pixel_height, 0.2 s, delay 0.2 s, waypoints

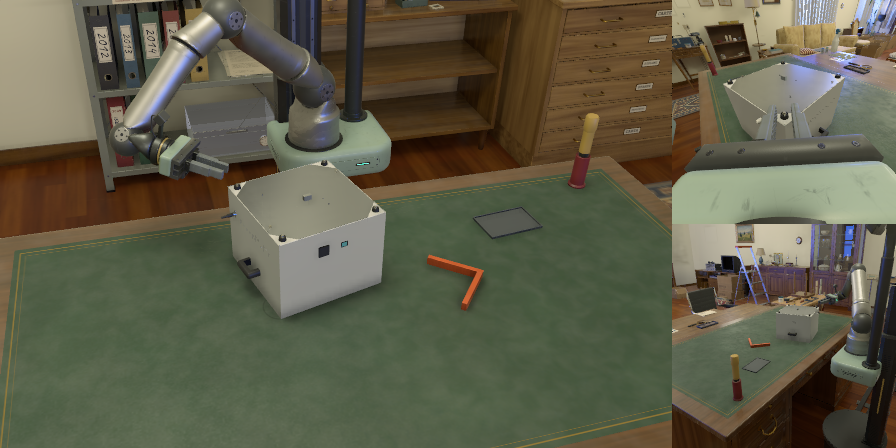R -236 833 1399, 95 19 -26, -25 -3 -97, 20. Base. Camera 1065, 1 57 82, 100 -2 0

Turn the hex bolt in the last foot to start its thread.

R221168235509501533499 B500500500
